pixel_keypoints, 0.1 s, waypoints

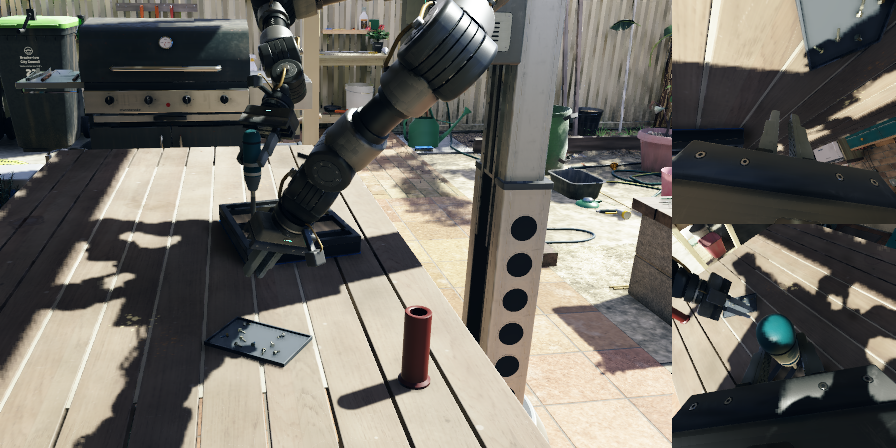R -170 -132 1309, -33 84 -44, -91 -16 38, 36. L -143 80 1148, -52 66 54, -79 -14 -60, 14. Base. Camera 543, 2 -94 -34

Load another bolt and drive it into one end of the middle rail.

R437334500420402505411400495 L448503473419591463432579475 B500500500
